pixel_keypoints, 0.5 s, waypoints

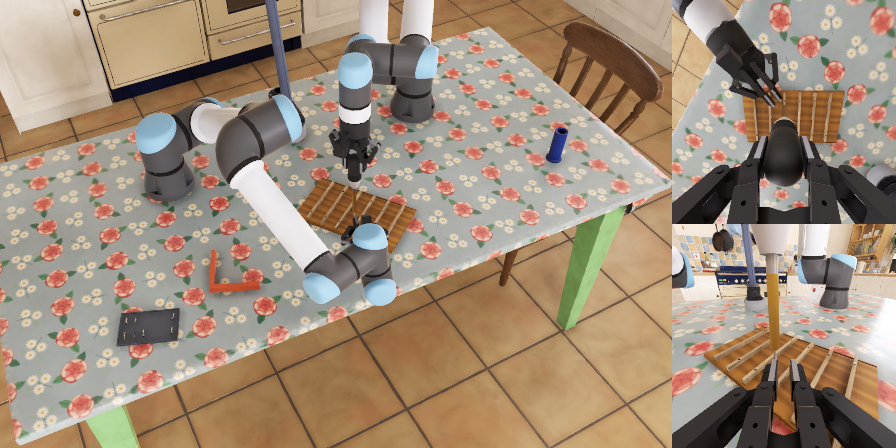R 67 -1 1796, -14 -58 80, 99 -12 8, 13. L 47 -157 1688, 2 69 72, -89 -31 32, 36. Camera 2151, -1 -68 -73

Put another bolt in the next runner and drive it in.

R566500510540493513546489516 L518358507510410506525418508
